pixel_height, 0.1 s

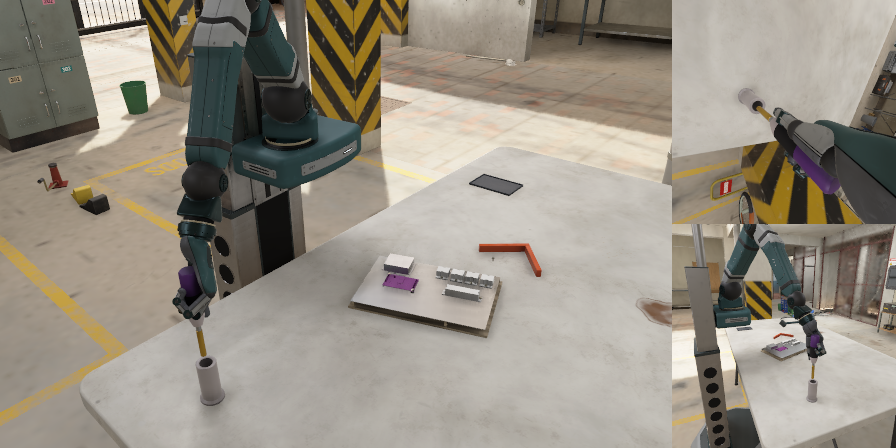R -317 588 785, -72 52 -46, 69 62 -37, 0, tips 72 92 79, 22 51 86, 5 44 73. Base. Camera 815, -2 48 88, 100 4 0

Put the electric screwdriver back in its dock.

R166313225500500500500t492504501i500498494m500501493
